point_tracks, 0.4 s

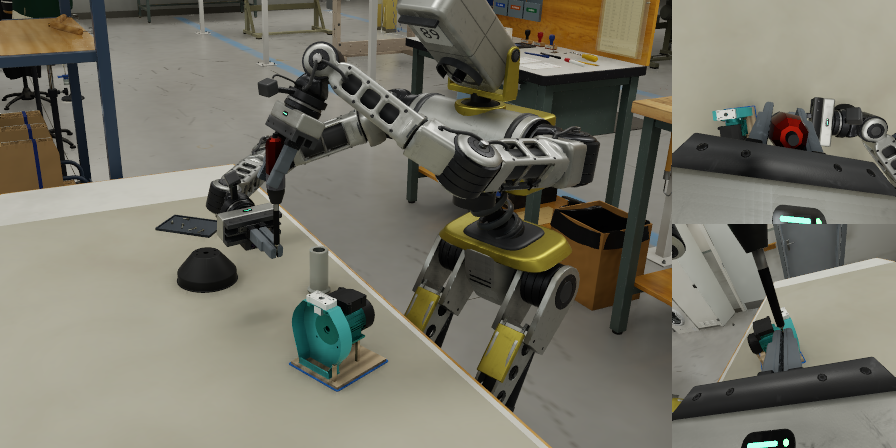R -109 46 1333, 53 47 -71, -84 21 -50, 3. L -111 -79 1267, -44 89 13, -45 -34 82, 30. Base. Camera 724, 1 -93 -38
0: (242.7, 217.4, 1.418)
1: (278.7, 247.4, 1.339)
2: (267.4, 250.3, 1.328)
10: (299.8, 110.8, 1.252)
11: (263.2, 171.5, 1.288)
12: (274.6, 180.1, 1.247)
base: (0.000, 0.000, 0.000)

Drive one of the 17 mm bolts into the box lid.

0: (243.2, 222.9, 1.422)
1: (279.9, 247.7, 1.338)
2: (267.2, 250.8, 1.325)
10: (299.9, 115.8, 1.255)
11: (264.5, 177.1, 1.287)
12: (273.6, 184.1, 1.254)
